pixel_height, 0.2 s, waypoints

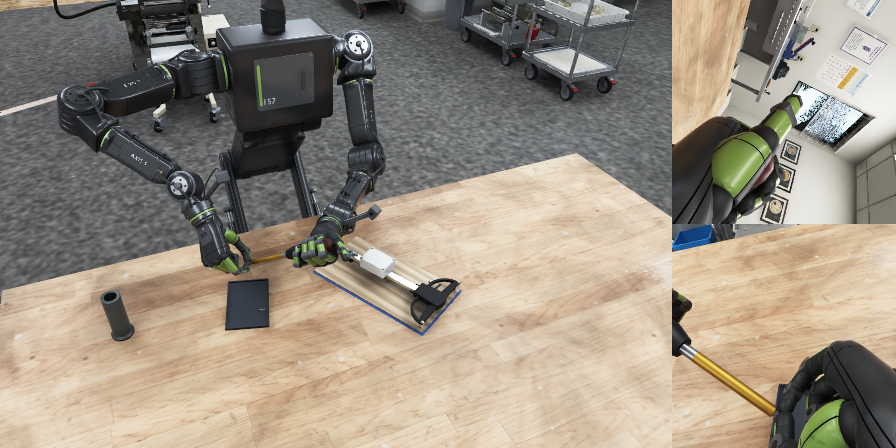R -181 798 863, 67 73 8, -4 14 -99, 0, tips 17 41 106, 20 53 107, 7 45 63, -10 43 56, -22 42 51. L -45 657 795, -41 -77 -49, -13 -48 87, 0, tips 67 -95 79, 21 -44 80, 5 -37 73, -11 -36 72, -30 -50 78. Base. Camera 907, 0 62 79, 100 -1 0

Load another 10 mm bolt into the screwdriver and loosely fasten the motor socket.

R250264109511494497500t501506497i500495497m500500500r500500500l500500500 L309235251500500501500t498499500i500500496m500499496r500500496l500500499 B500500500
